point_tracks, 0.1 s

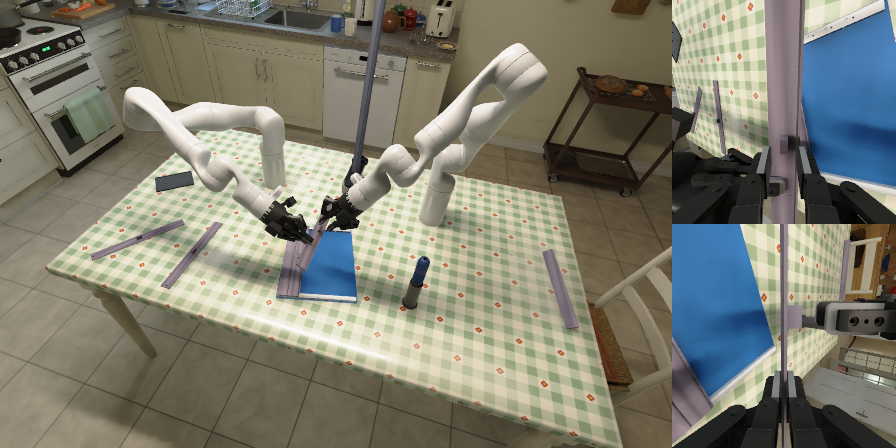R -91 45 1046, 76 60 26, 58 -44 -68, 4. L -23 -5 1055, -58 44 68, 76 59 26, 24. Camera 1705, 4 -70 -71
0: (273.0, 213.8, 1.014)
1: (302.9, 239.6, 1.054)
2: (307.0, 236.4, 1.038)
10: (351.8, 202.4, 0.973)
11: (333.0, 225.7, 1.061)
12: (322.0, 217.1, 1.050)

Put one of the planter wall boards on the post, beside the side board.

0: (272.9, 213.7, 1.014)
1: (303.1, 239.2, 1.053)
2: (306.6, 236.5, 1.039)
10: (348.1, 205.5, 0.985)
11: (329.9, 228.4, 1.073)
12: (318.9, 219.9, 1.061)
